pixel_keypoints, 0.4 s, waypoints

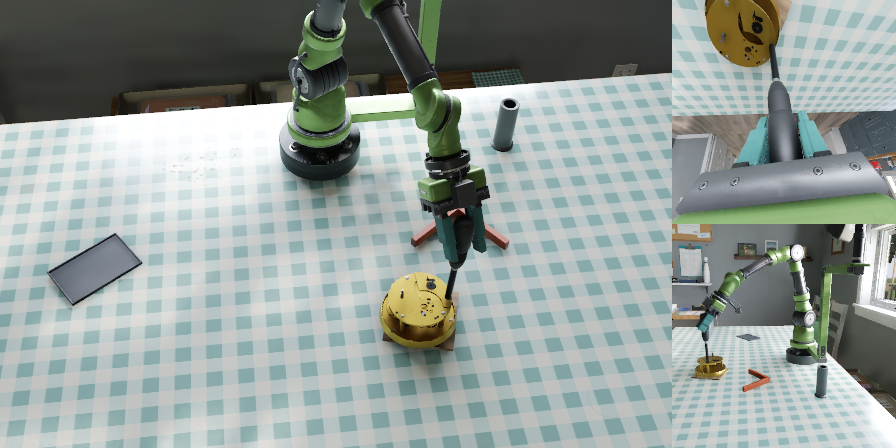R 202 38 1274, 23 93 27, 92 -30 25, 39. Camera 1974, 0 -65 -76

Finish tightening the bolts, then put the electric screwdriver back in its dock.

R612420490612536492640522490
